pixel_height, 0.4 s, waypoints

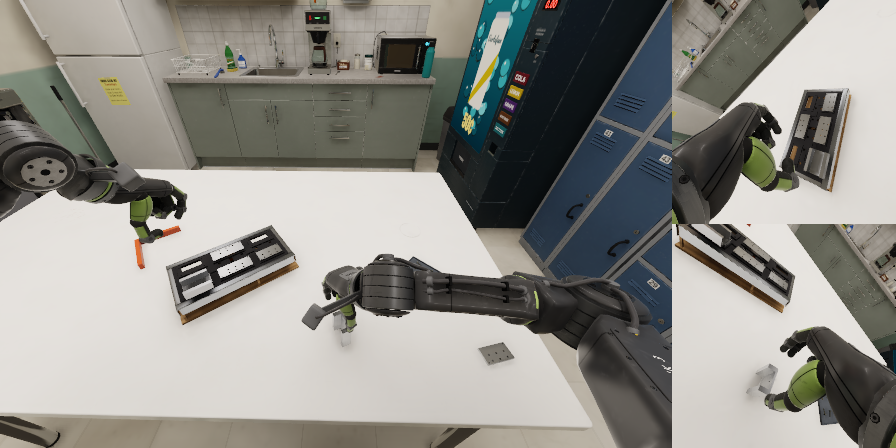R 9 476 297, -1 100 1, -44 -1 90, 68, tips 15 5 125, 23 88 125, 6 88 125, -10 40 66, -21 39 59. L -324 325 380, 1 100 0, -19 0 -98, 25, tips 16 -19 106, 16 -74 108, 6 -44 74, -10 -40 66, -21 -39 60. Base. Head 1 39. Camera 588, 0 64 77, 100 0 0

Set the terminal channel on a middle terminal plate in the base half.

R339322062500500499499t500501500i500500500m500499500r500500500l500500500 L170227263500500500501t500500500i500500500m500500500r500500500l500500500 B500500500
